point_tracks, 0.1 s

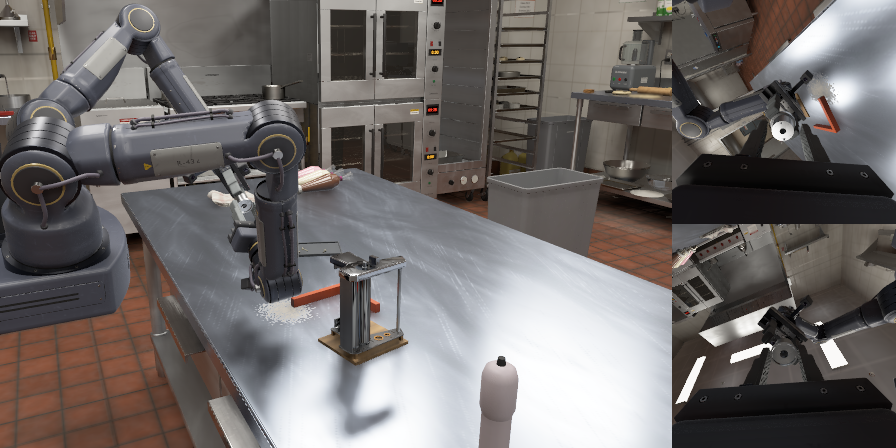R -195 -34 1262, -40 -65 65, -82 -7 -57, 38. L -206 -55 1283, 40 65 -65, 28 59 76, 47. Base. Camera 529, 0 -96 -30
0: (261.9, 244.7, 1.184)
1: (256.2, 208.1, 1.278)
2: (231.7, 205.8, 1.245)
10: (225.0, 165.7, 1.361)
11: (246.6, 207.2, 1.308)
12: (234.1, 188.2, 1.257)
base: (0.000, 0.000, 0.000)

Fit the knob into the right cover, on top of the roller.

0: (261.9, 244.7, 1.184)
1: (248.5, 207.3, 1.268)
2: (239.9, 206.6, 1.256)
10: (224.6, 165.1, 1.362)
11: (246.2, 206.4, 1.309)
12: (233.7, 187.4, 1.259)
